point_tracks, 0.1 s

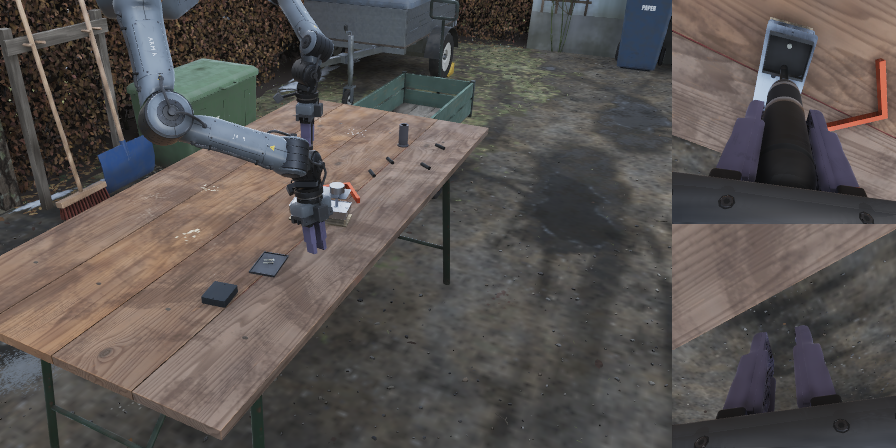R -48 55 1543, 12 92 36, 72 -33 60, 20. L -87 -263 1933, 0 88 48, 19 -47 86, 33. Base. Camera 975, 0 -88 -48
0: (309.2, 199.6, 1.500)
1: (309.5, 248.0, 1.531)
2: (321.5, 242.3, 1.556)
10: (306.0, 100.5, 1.875)
11: (308.8, 135.1, 1.956)
12: (304.7, 141.3, 1.910)
base: (0.000, 0.000, 0.000)

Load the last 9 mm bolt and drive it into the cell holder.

10: (306.0, 100.4, 1.876)
11: (307.5, 136.9, 1.942)
12: (306.0, 139.2, 1.925)
